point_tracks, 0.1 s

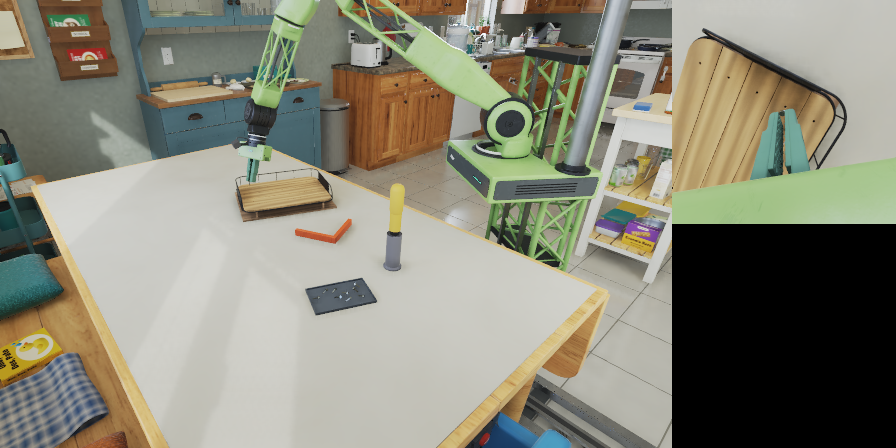R -301 -143 1434, -18 97 18, -86 -24 46, 6. Base. Camera 600, -1 -89 -47
0: (254.4, 148.3, 1.413)
1: (252.4, 183.0, 1.428)
2: (246.8, 181.6, 1.440)
base: (0.000, 0.000, 0.000)

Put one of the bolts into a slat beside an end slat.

0: (254.2, 149.1, 1.414)
1: (251.6, 183.7, 1.431)
2: (247.3, 182.6, 1.440)
